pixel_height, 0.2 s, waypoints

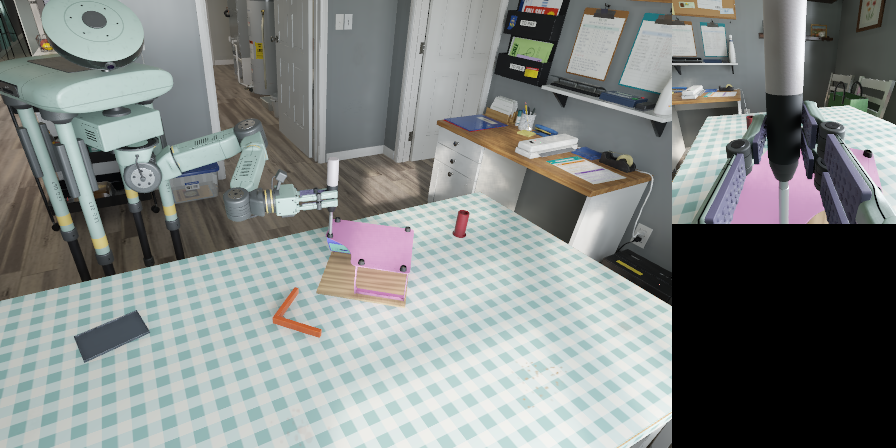R -2 518 998, 98 -5 18, 18 0 -98, 30. Base. Camera 777, 2 52 85, 100 -3 0

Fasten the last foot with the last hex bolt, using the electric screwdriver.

R328194260500500500470 B500500500
